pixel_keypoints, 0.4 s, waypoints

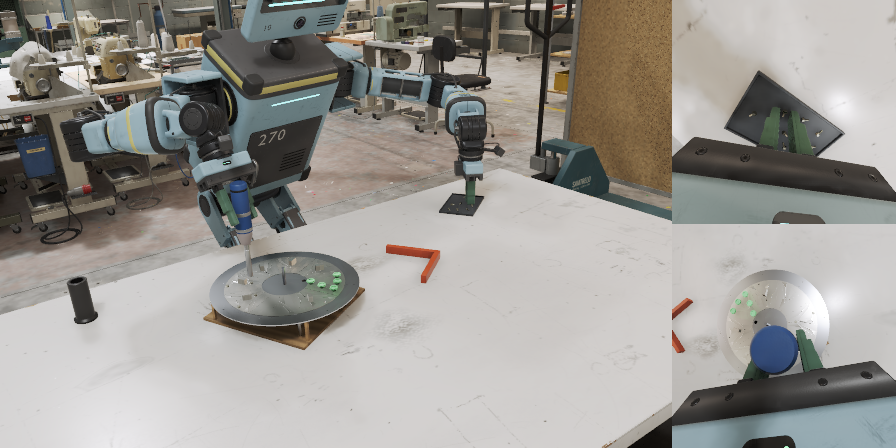R -185 -16 1190, 39 92 -1, -74 31 -60, 34. L 385 -72 1719, 6 92 39, -2 39 -92, 13. Base. Camera 645, -6 -92 -39

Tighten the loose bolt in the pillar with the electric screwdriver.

R362401492390483483381487500 L633402500633464500631458500 B500500500
